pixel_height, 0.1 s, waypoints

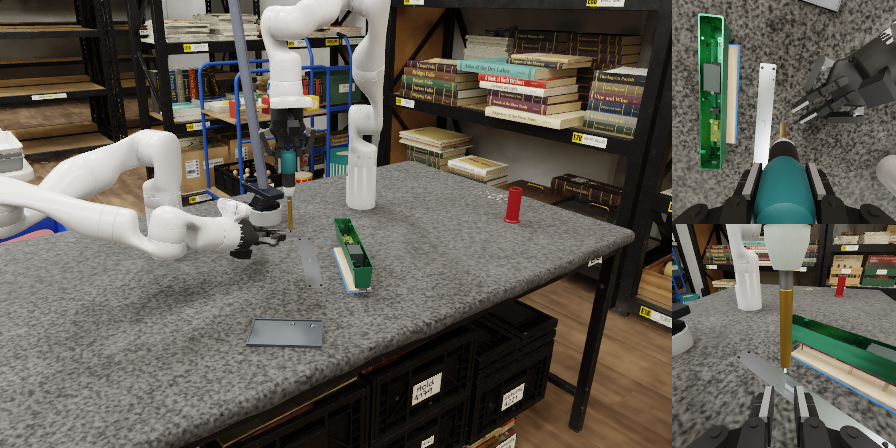R -144 522 1231, 60 32 73, 78 0 -63, 17. L -110 351 1270, 0 100 0, -97 0 -25, 36. Camera 628, 0 37 93, 100 -1 0

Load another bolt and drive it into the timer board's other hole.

R262233123500500500500 L299158281500500500491
